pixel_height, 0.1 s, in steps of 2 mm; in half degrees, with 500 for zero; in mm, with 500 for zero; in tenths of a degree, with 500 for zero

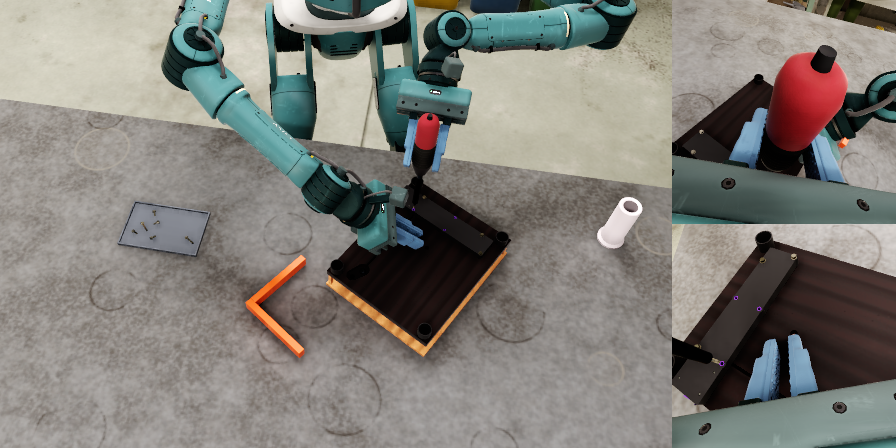R 140 1004 617, 73 69 0, 0 0 -100, 11. L 139 852 664, -19 50 -85, -97 0 23, 34. Base. Camera 1830, 0 84 54, 100 0 0

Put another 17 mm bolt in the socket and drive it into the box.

R413238410500500501499 L420161488500500500476 B500500500
